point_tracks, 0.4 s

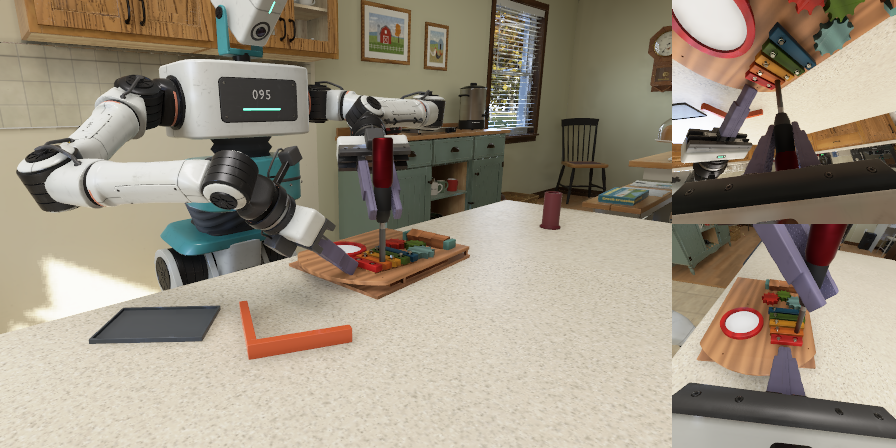R 20 69 717, 61 49 63, 64 17 -75, 0. L 80 -24 699, 9 76 -64, 100 -4 8, 29. Base. Camera 283, -2 -97 -25
0: (299.8, 230.0, 0.641)
1: (343.0, 262.6, 0.724)
2: (350.9, 265.5, 0.709)
10: (373.2, 159.7, 0.777)
11: (398.5, 207.9, 0.702)
12: (368.8, 209.1, 0.697)
base: (0.000, 0.000, 0.000)

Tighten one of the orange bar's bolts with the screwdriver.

0: (300.1, 231.7, 0.641)
1: (342.0, 264.2, 0.726)
2: (351.6, 267.8, 0.708)
10: (373.4, 162.4, 0.777)
11: (389.9, 211.4, 0.701)
12: (377.9, 211.9, 0.699)
